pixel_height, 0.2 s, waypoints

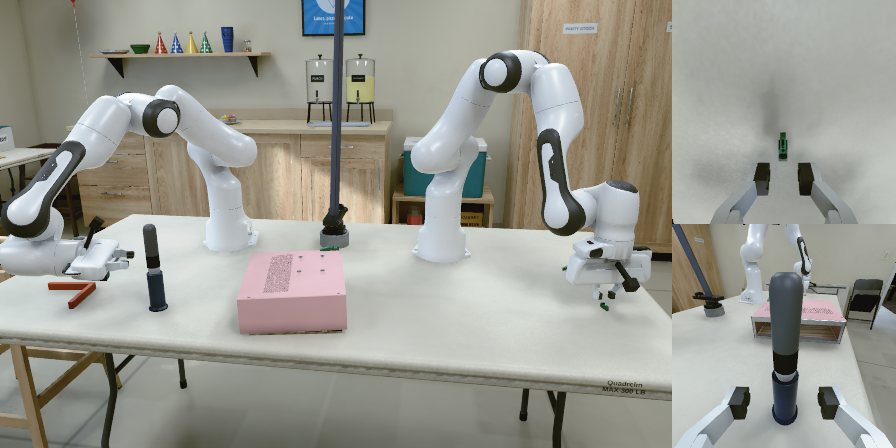R -532 479 1281, 98 9 16, 16 0 -99, 59. L 672 579 1261, 0 100 0, -100 0 -8, 24. Camera 617, 0 29 96, 100 1 0

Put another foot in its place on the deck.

R125258138 L604294035
